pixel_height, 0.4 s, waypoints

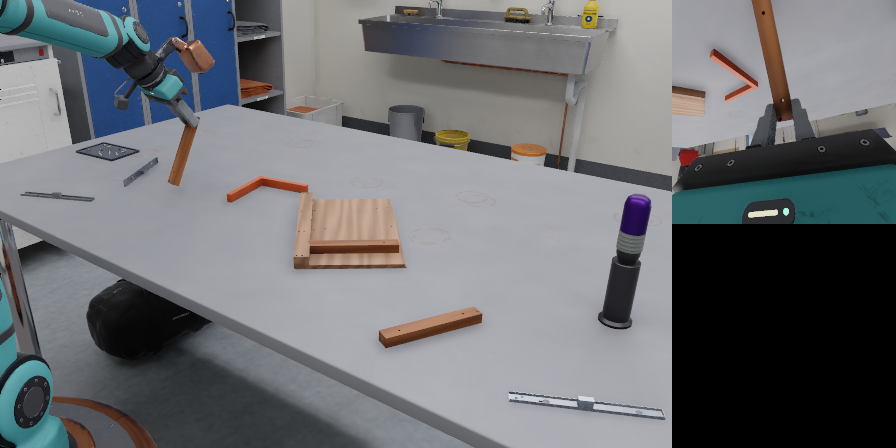R -331 360 1391, 42 81 41, -70 1 71, 22. Base. Camera 526, 0 41 91, 100 1 0

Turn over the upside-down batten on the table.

R188118167526500474498
